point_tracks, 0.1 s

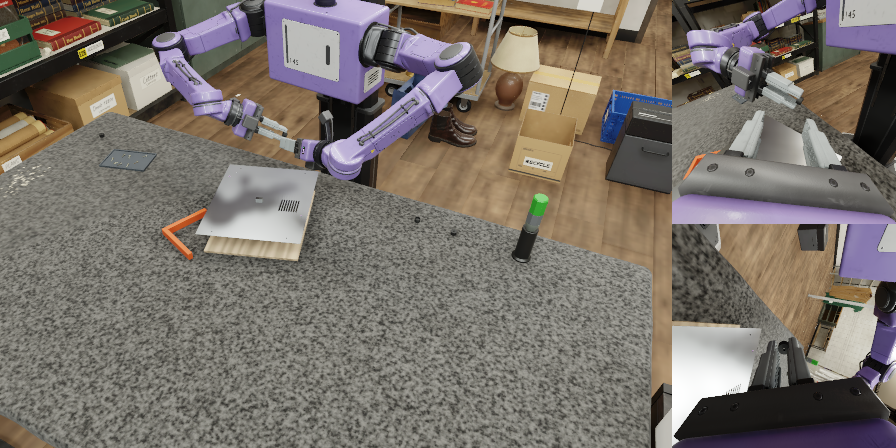R -153 -251 1416, 86 29 43, 42 -87 -24, 15. L -108 -208 1338, -63 -29 73, 76 -2 65, 54. Base. Camera 919, 1 -76 -65
0: (238.7, 115.3, 1.365)
1: (276.9, 137.8, 1.420)
2: (281.9, 126.1, 1.412)
10: (321.4, 151.6, 1.251)
11: (304.8, 144.2, 1.362)
12: (281.6, 142.0, 1.314)
base: (0.000, 0.000, 0.000)

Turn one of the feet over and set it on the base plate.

0: (220.2, 118.0, 1.401)
1: (261.9, 135.4, 1.424)
2: (264.4, 125.5, 1.410)
10: (314.8, 155.0, 1.287)
11: (290.5, 139.1, 1.376)
12: (271.5, 144.7, 1.328)
